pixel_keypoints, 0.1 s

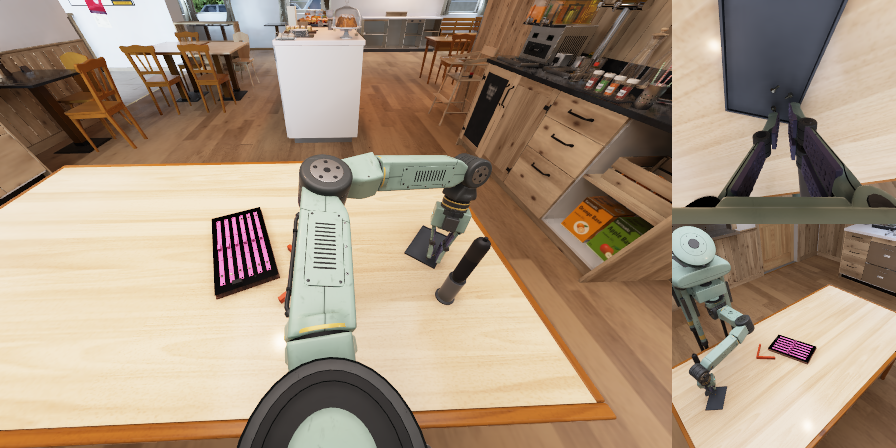R 288 85 653, -11 86 49, 93 27 -26, 11. Base. Head -2 45. Camera 559, 0 -71 -71

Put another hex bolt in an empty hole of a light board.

R611489505
